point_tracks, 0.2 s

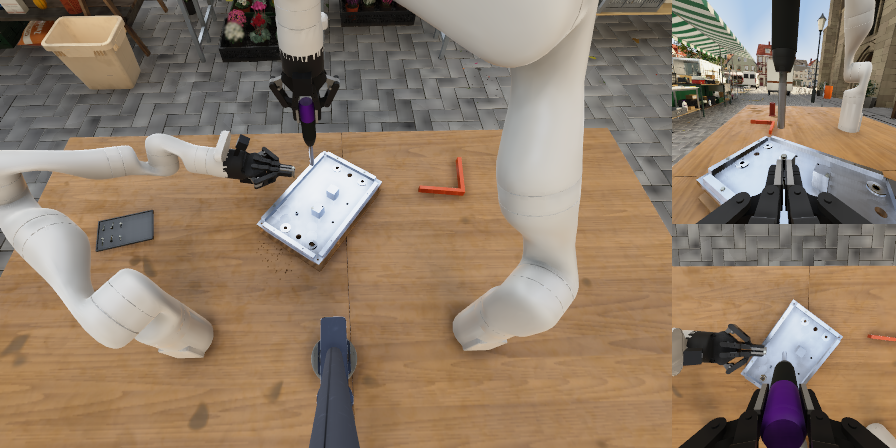R -60 -234 682, -1 48 88, 100 -2 2, 31. L -132 -139 851, 99 11 6, -6 85 -53, 2. Camera 808, 0 -49 -87
0: (301.4, 56.9, 0.576)
1: (293.8, 110.5, 0.681)
2: (318.4, 110.3, 0.682)
10: (237.1, 163.7, 0.843)
11: (283.3, 172.7, 0.845)
12: (284.6, 166.3, 0.856)

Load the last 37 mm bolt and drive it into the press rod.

0: (301.4, 56.4, 0.576)
1: (301.1, 110.2, 0.681)
2: (311.0, 110.0, 0.681)
10: (250.9, 164.2, 0.846)
11: (296.9, 171.5, 0.845)
12: (297.9, 165.4, 0.855)
